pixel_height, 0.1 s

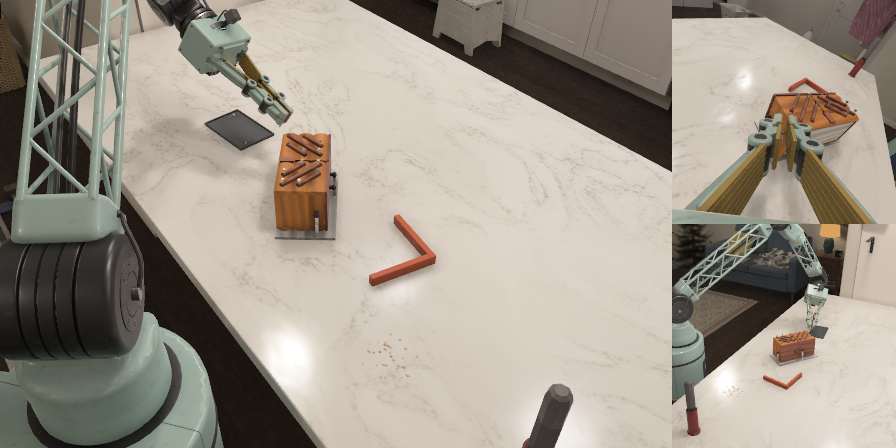R -118 690 1166, 68 48 -56, -52 -22 -82, 6. Base. Camera 822, 0 65 76, 100 0 0

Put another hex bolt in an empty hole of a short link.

R287111143494507472498 B500500500
